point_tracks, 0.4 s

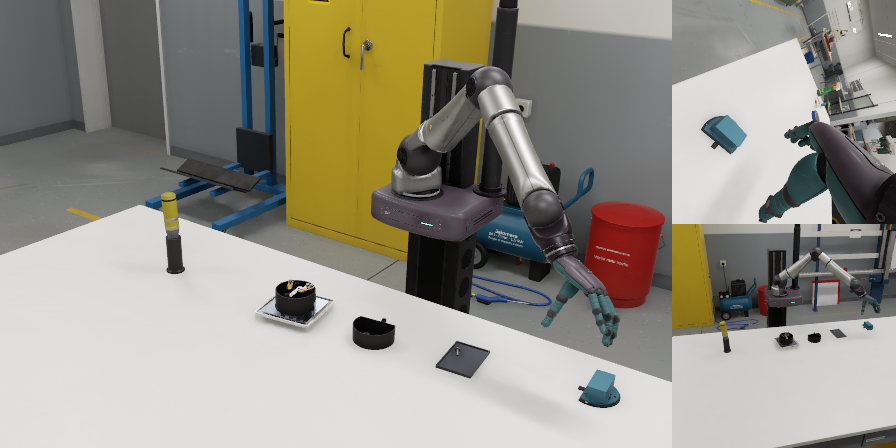R 454 199 1427, -23 97 3, 83 21 -52, 96, tips 15 -12 123, 21 105 124, 4 106 126, -13 107 122, -28 102 103. Base. Camera 880, 1 -92 -38
0: (591.4, 267.0, 1.423)
1: (546.2, 320.3, 1.457)
2: (607.3, 337.9, 1.397)
3: (0.015, -0.012, 0.123)
4: (0.021, 0.105, 0.124)
5: (0.004, 0.106, 0.126)
6: (-0.013, 0.107, 0.122)
7: (-0.028, 0.102, 0.103)
base: (0.000, 0.000, 0.000)

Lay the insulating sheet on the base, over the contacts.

0: (617.3, 292.3, 1.467)
1: (573.3, 343.2, 1.505)
2: (633.8, 361.2, 1.447)
3: (0.016, -0.012, 0.123)
5: (0.004, 0.106, 0.125)
7: (-0.028, 0.105, 0.102)
